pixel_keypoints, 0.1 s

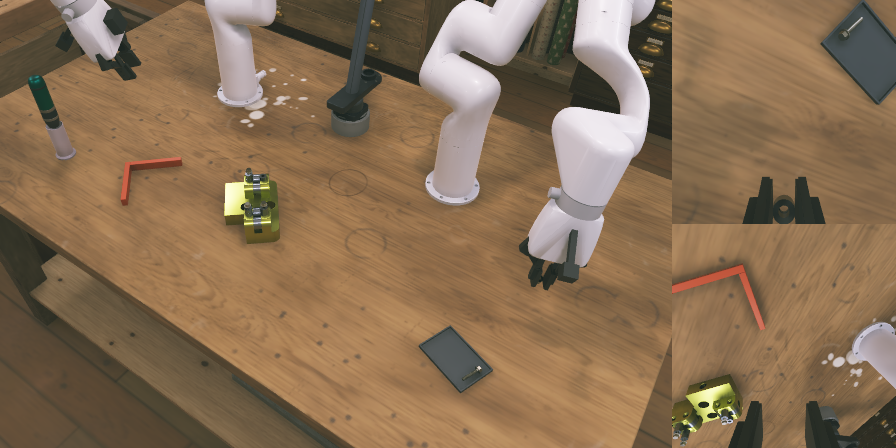R -440 -337 1244, 30 52 80, 8 -85 52, 30. L 372 89 1063, -16 78 60, -97 -24 5, 15. Camera 947, 1 -69 -72

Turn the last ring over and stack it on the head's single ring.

R259211490299287489306258486 L715487476677558485693562488
